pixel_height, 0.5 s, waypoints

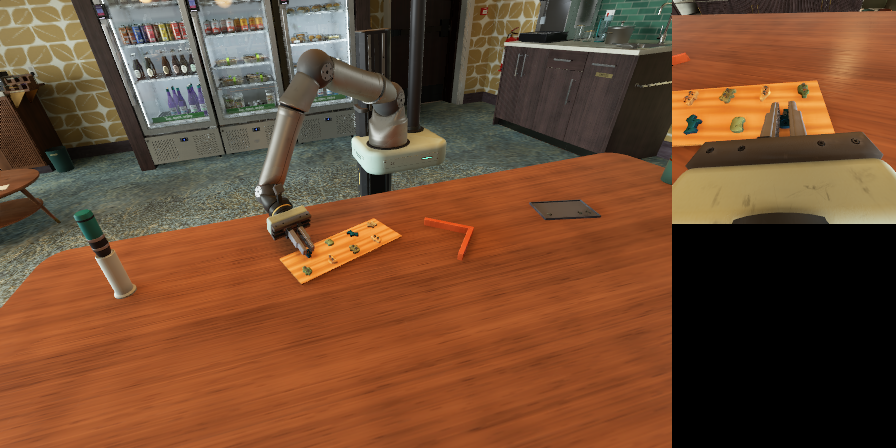R -114 494 692, 52 36 -78, -83 -1 -56, 12. Base. Camera 522, -4 53 85, 100 8 0

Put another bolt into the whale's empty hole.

R304235058510498511491 B500500500
